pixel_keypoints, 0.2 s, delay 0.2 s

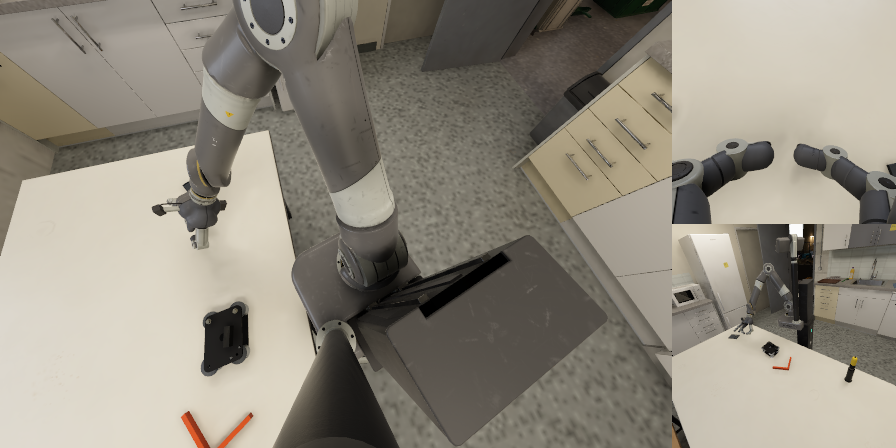R -439 33 685, -54 58 61, -49 -80 33, 18, tips 0 -22 158, 30 125 157, 0 19 161, -30 125 157. Base. Head -30 68. Camera 757, 0 -37 -93

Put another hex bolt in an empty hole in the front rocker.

R352459513354494541353482537t500500500i500500500m500500500r500500500 B500500500
